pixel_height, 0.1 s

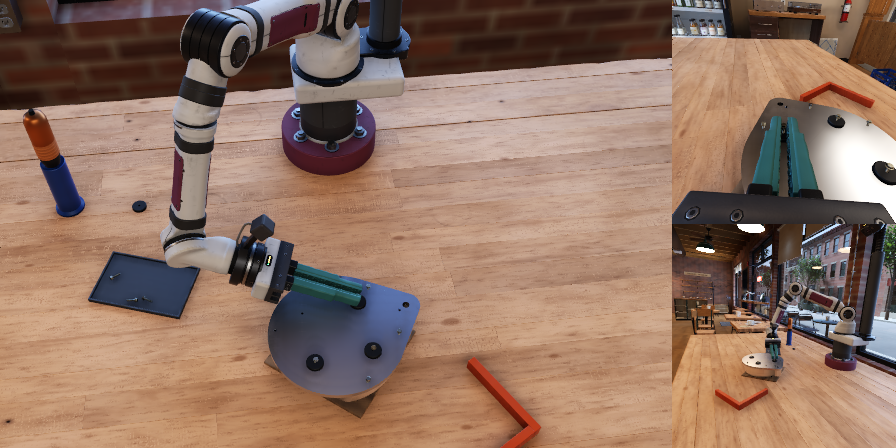R 24 871 598, 95 29 -13, -15 3 -99, 6. Camera 954, 0 77 64, 100 0 0

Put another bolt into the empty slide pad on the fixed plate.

R351293080500500499501
